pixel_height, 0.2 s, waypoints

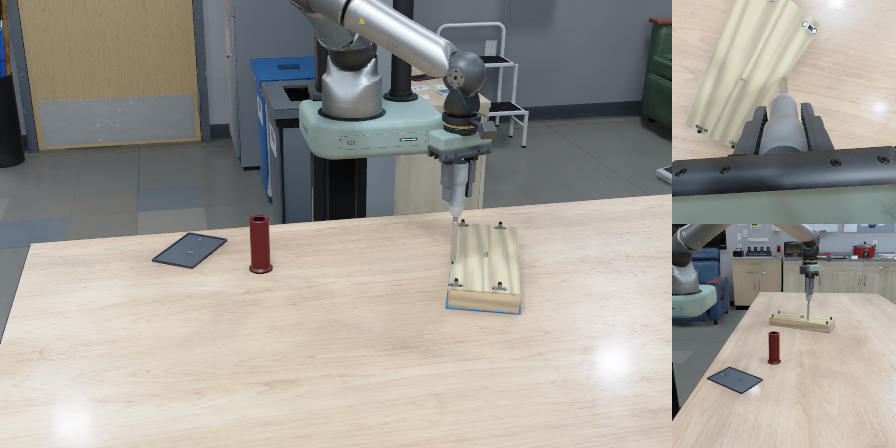R 225 581 1512, 0 100 0, -88 0 -47, 35. Base. Camera 771, 0 39 92, 100 0 0

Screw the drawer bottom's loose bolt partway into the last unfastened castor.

R456189195500497500466
